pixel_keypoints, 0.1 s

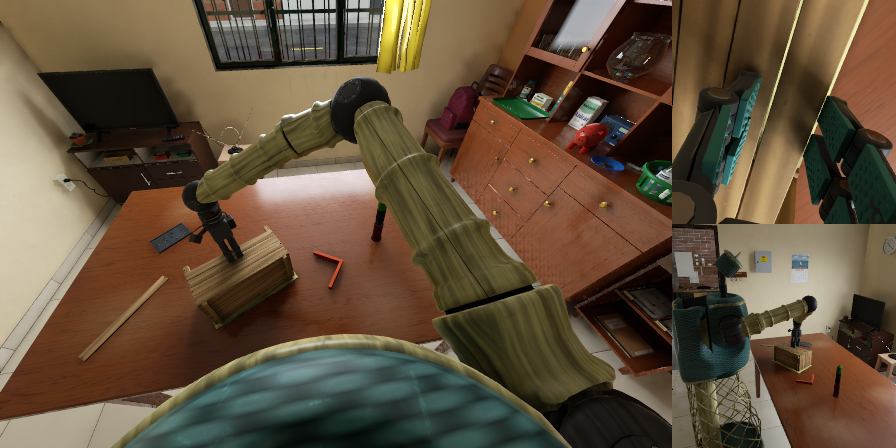R -357 92 798, 6 73 68, -62 -51 60, 44. Base. Head -10 48. Camera 825, 0 -67 -74

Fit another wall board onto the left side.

R381500494398546497391530496 B500500500
